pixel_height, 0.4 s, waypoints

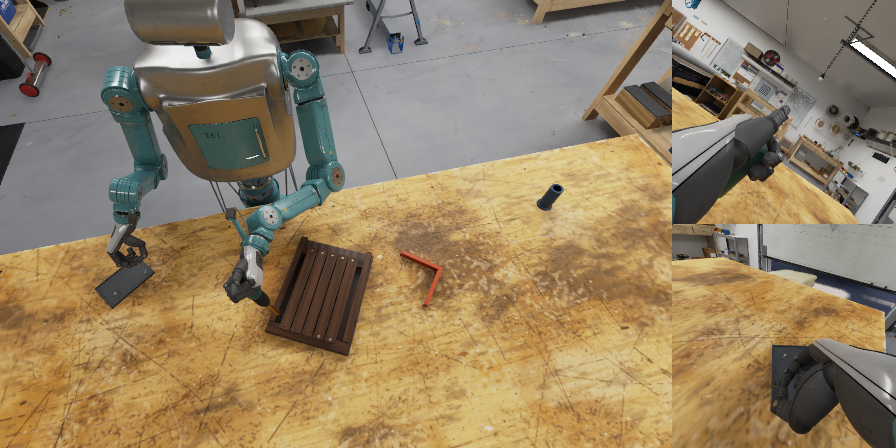R -598 896 450, 37 85 -37, -88 20 -43, 0, tips 18 39 106, 19 51 108, 6 44 69. L -261 677 249, -70 10 -71, -68 20 70, 0, tips 65 -95 80, 22 -33 67, 5 -29 64. Base. Camera 961, -2 84 54, 100 3 0

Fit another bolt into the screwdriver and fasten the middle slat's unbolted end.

R148264080482483478500t500501499i501498499m500500500 L197286305502514507500t500499500i501497495m500494494
